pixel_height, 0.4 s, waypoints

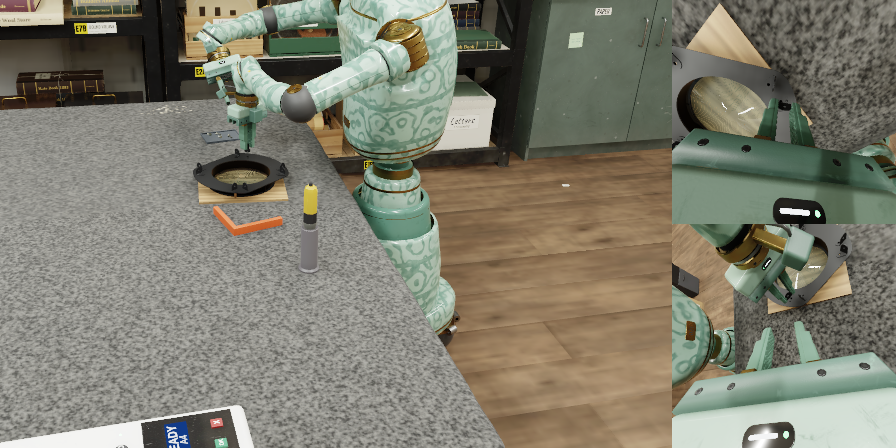R -267 808 2265, 37 67 -64, -93 25 -27, 30. L -218 902 2148, -1 100 -1, 65 1 76, 17. Base. Camera 975, 2 47 88, 100 -4 0

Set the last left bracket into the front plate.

R233097167 L246144069500501500483 B500499500
